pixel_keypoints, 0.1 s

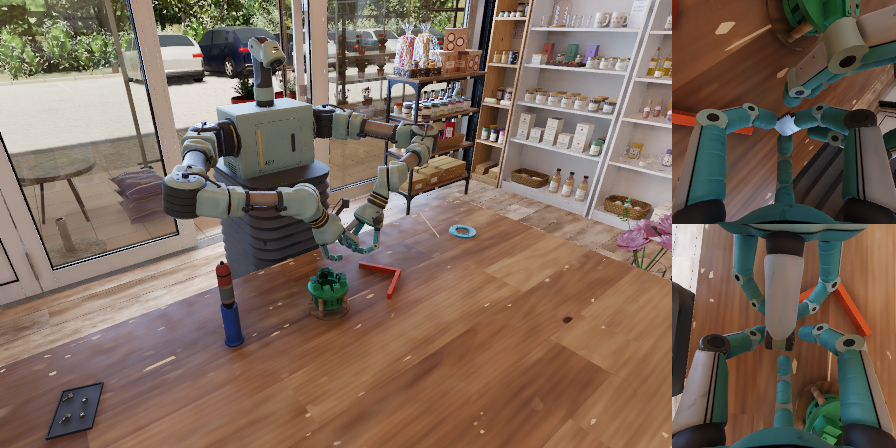R 26 73 1173, 46 55 69, 25 67 -70, 39, tips 0 -28 147, 24 14 146, -24 14 147. L 50 78 1200, -45 89 8, -68 -28 -68, 21, tips 0 20 131, 16 -8 131, -16 -8 131. Base. Camera 1460, -1 -89 -46

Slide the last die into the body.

R491503508507525510513549505t500500500i500500500m500500500 L534484500513536504519538496t500487491i489507493m513509490 B500500500
